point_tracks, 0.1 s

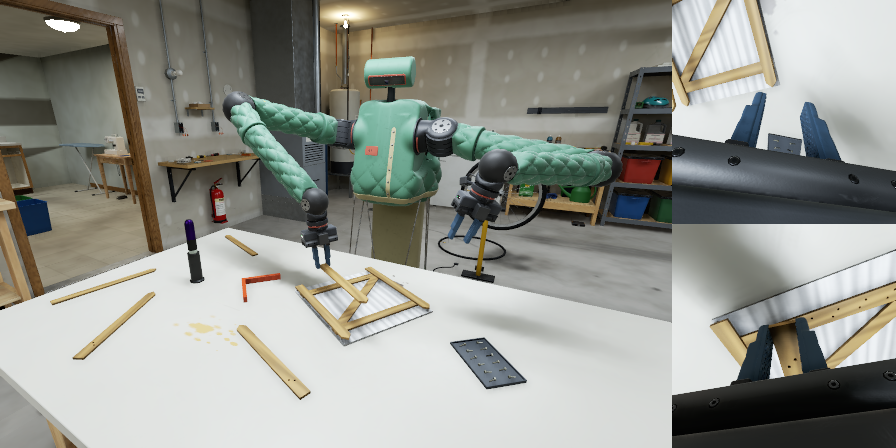R -44 130 1079, 11 96 26, 91 -20 35, 26. L 344 34 904, -28 85 45, 96 26 12, 38. Base. Camera 539, 0 -95 -31
0: (317.2, 227.7, 1.048)
1: (315.3, 264.0, 1.071)
2: (328.1, 260.6, 1.087)
10: (479.6, 197.1, 0.851)
11: (468.2, 237.9, 0.908)
12: (449.2, 232.7, 0.901)
base: (0.000, 0.000, 0.000)

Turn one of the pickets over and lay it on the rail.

0: (320.6, 237.1, 1.050)
1: (319.2, 271.7, 1.081)
2: (324.6, 270.4, 1.090)
10: (487.4, 206.9, 0.854)
11: (483.6, 248.6, 0.902)
12: (463.5, 246.1, 0.898)
